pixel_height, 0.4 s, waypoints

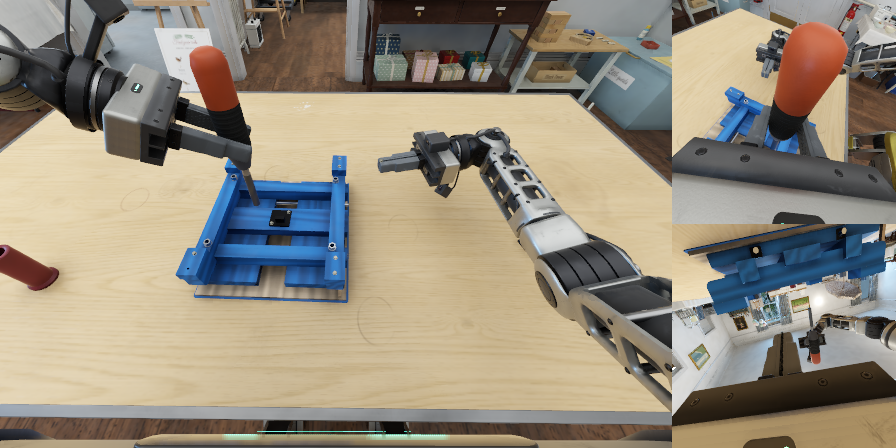R 95 326 399, -98 6 -17, 17 0 -99, 2. L -122 196 286, 85 49 19, 22 -1 -98, 36. Base. Head 0 52. Camera 461, 0 79 61, 100 0 0

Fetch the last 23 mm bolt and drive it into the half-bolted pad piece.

R384165133500500500498 L343096287501480500490
